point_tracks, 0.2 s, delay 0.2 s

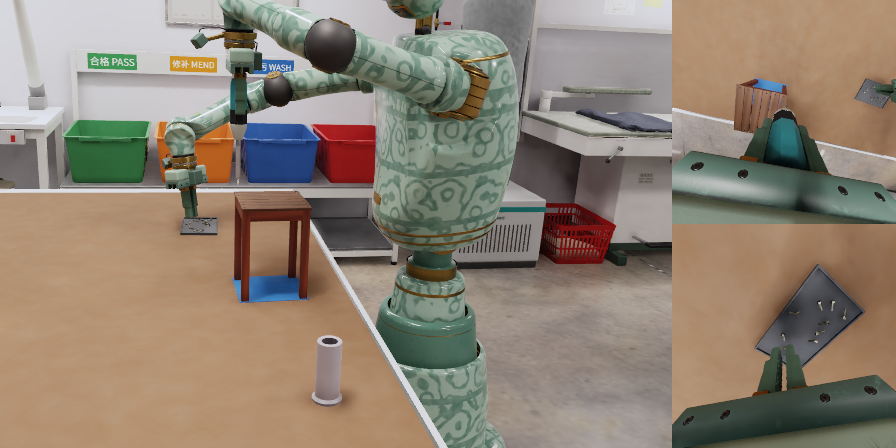R -385 -30 1937, 10 98 19, 53 -21 82, 7. L -201 -243 1512, -4 96 29, -23 -29 93, 34. Base. Camera 588, 5 -96 -28
0: (184.1, 167.1, 1.914)
1: (186.7, 212.9, 1.926)
2: (193.8, 210.8, 1.948)
10: (238.4, 46.8, 1.477)
11: (236.8, 104.4, 1.537)
12: (239.5, 108.0, 1.486)
base: (0.000, 0.000, 0.000)

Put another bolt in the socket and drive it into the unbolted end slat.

0: (184.2, 167.1, 1.914)
1: (186.6, 212.9, 1.925)
2: (194.1, 210.7, 1.949)
10: (238.5, 50.8, 1.480)
11: (237.7, 109.3, 1.523)
12: (238.7, 110.7, 1.505)
